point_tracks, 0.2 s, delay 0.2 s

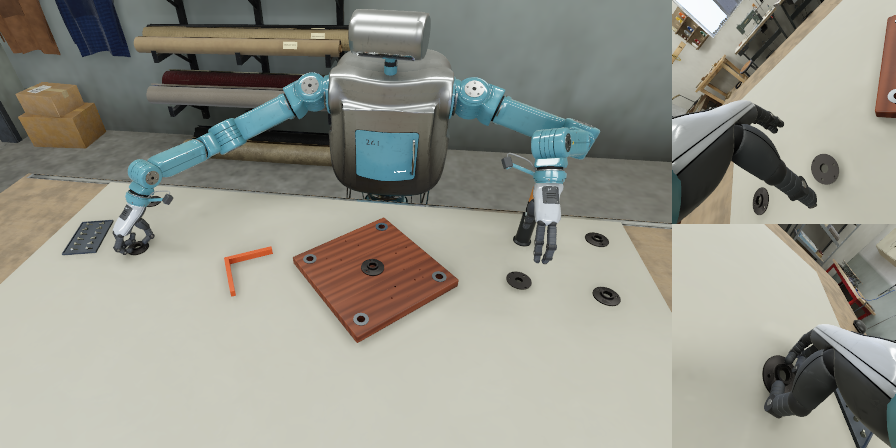R -573 70 1196, 5 76 64, -64 52 -57, 18, tips 17 23 107, 17 70 108, 6 43 75. L 458 39 958, 3 78 63, 9 -63 77, 96, tips 15 12 123, 21 -106 124, 4 -106 125. Base. Camera 1550, -3 -78 -63
0: (121.8, 215.1, 1.119)
1: (143.6, 243.6, 1.207)
2: (131.5, 250.9, 1.185)
3: (0.017, 0.023, 0.107)
4: (0.017, 0.070, 0.108)
5: (0.006, 0.043, 0.075)
10: (547.6, 197.6, 0.882)
11: (525.6, 223.9, 1.002)
12: (539.4, 257.0, 0.913)
13: (0.015, 0.012, 0.123)
14: (0.021, -0.106, 0.124)
15: (0.004, -0.106, 0.125)
base: (0.000, 0.000, 0.000)

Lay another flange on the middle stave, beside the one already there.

0: (121.8, 215.0, 1.119)
1: (142.0, 244.4, 1.204)
2: (133.0, 249.8, 1.188)
3: (0.017, 0.030, 0.105)
4: (0.018, 0.064, 0.106)
5: (0.006, 0.043, 0.072)
